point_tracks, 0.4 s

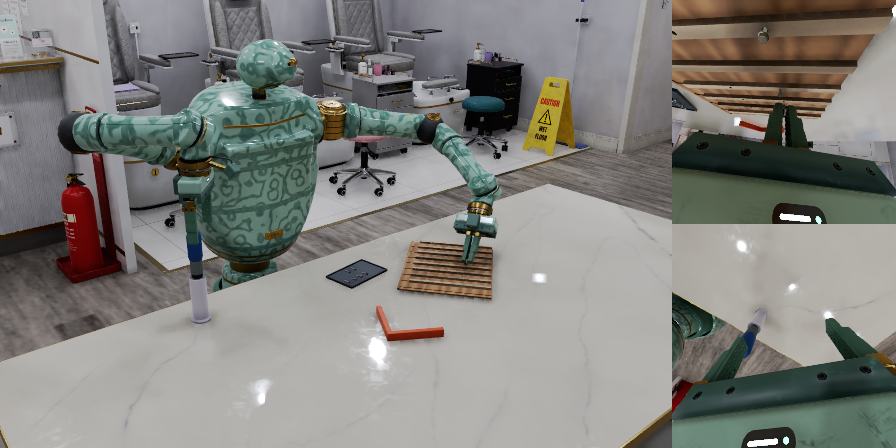R -287 7 1408, 0 93 38, -7 38 -92, 110. L 360 92 1813, -28 92 -27, 88 13 -46, 6. Base. Camera 816, 0 -93 -38
0: (194.8, 172.1, 1.363)
1: (206.9, 215.0, 1.468)
2: (191.3, 238.5, 1.348)
10: (477.1, 216.5, 1.845)
11: (471.8, 257.6, 1.806)
12: (462.5, 256.2, 1.819)
base: (0.000, 0.000, 0.000)

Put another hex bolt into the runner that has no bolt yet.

0: (194.9, 172.2, 1.363)
1: (206.9, 215.2, 1.468)
2: (191.4, 238.5, 1.348)
10: (476.6, 217.7, 1.843)
11: (470.2, 258.7, 1.805)
12: (463.1, 257.5, 1.815)
